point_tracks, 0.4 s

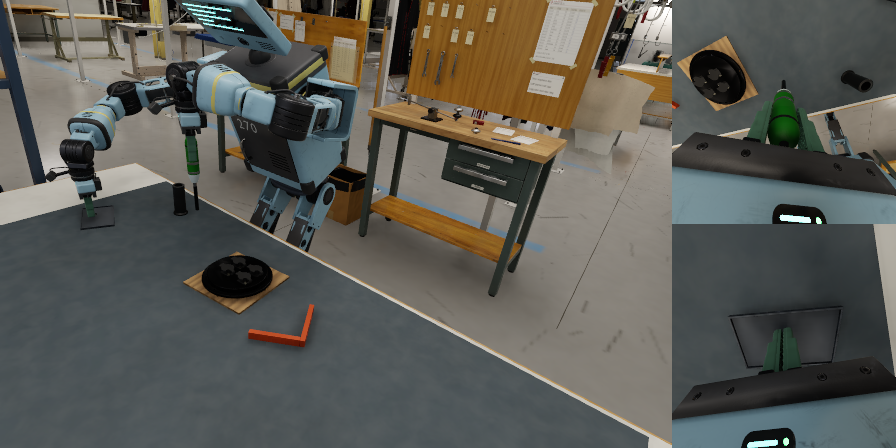R -799 -38 1368, -8 88 47, -56 -43 71, 2. L -401 -194 1168, -8 88 47, -38 -46 80, 33. Base. Camera 1466, 10 -88 -47
0: (82.3, 177.2, 1.312)
1: (90.2, 212.9, 1.360)
2: (89.2, 210.1, 1.376)
10: (187.1, 109.8, 1.111)
11: (189.8, 150.1, 1.189)
12: (191.8, 156.4, 1.147)
base: (0.000, 0.000, 0.000)

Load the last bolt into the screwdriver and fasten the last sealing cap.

0: (89.0, 172.1, 1.298)
1: (101.3, 208.9, 1.338)
2: (101.4, 207.0, 1.355)
10: (187.2, 109.5, 1.111)
11: (190.4, 151.7, 1.175)
12: (191.2, 154.1, 1.159)
